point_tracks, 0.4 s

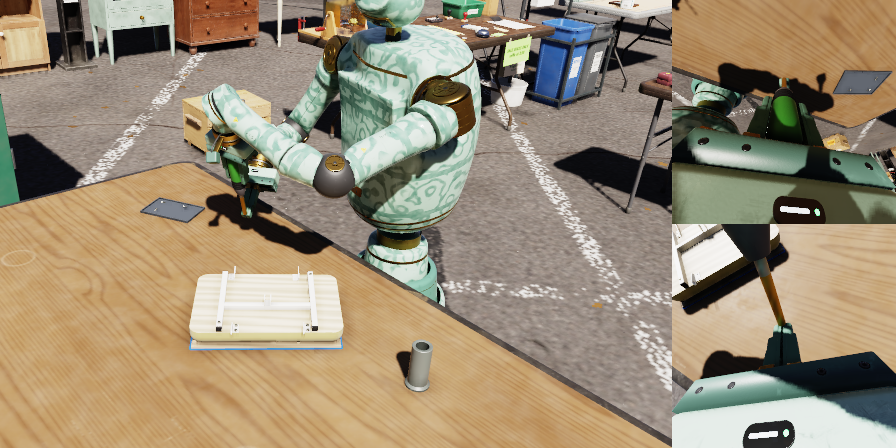R -226 -30 1678, -20 92 -34, -97 -14 18, 1. L -233 -115 1563, 3 66 75, -86 -37 36, 33. Base. Camera 849, 6 -88 -47
0: (257.2, 169.1, 1.719)
1: (250.0, 211.9, 1.676)
2: (242.2, 210.7, 1.680)
10: (228.6, 136.1, 1.472)
11: (227.5, 170.5, 1.572)
12: (245.6, 178.2, 1.553)
base: (0.000, 0.000, 0.000)

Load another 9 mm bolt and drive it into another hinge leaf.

0: (257.4, 169.3, 1.719)
1: (252.9, 212.4, 1.675)
2: (239.8, 210.5, 1.681)
10: (228.8, 135.9, 1.472)
11: (229.0, 170.8, 1.571)
12: (243.7, 177.2, 1.555)
